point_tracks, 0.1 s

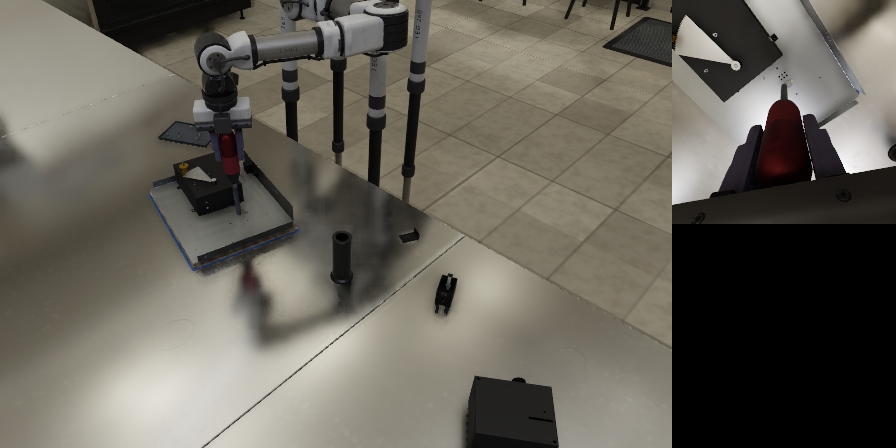R -226 -149 1219, 1 75 66, 99 -8 8, 36. Base. Camera 856, 0 -77 -64
0: (220.5, 102.6, 1.140)
1: (215.4, 153.9, 1.217)
2: (241.8, 152.0, 1.221)
base: (0.000, 0.000, 0.000)

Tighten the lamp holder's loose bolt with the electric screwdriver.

0: (220.5, 101.1, 1.138)
1: (223.8, 152.0, 1.216)
2: (233.3, 151.3, 1.218)
